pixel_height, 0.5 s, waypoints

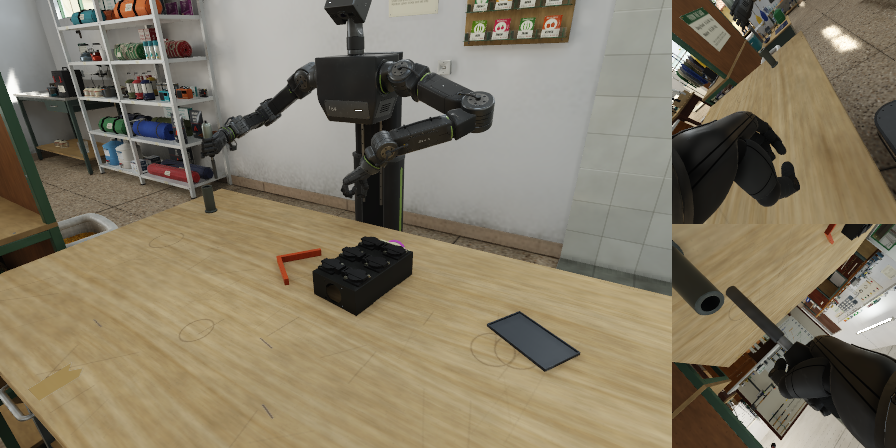R -522 344 1421, -94 14 -32, 34 21 -92, 0, tips 29 54 86, 17 31 58, 5 27 61, -7 23 59, -18 23 58. L 38 460 1178, 0 100 0, 97 0 -26, 5, tips 15 -27 90, 15 -52 92, 6 -37 62, -8 -34 55, -18 -33 50. Base. Camera 577, -2 42 91, 100 5 0

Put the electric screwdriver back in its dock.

R187163193500499500500t499502499i500507488m500513488r499514486l499511479 L353198117500500500500t500500500i500500500m500500500r500500499l500500500 B500500500
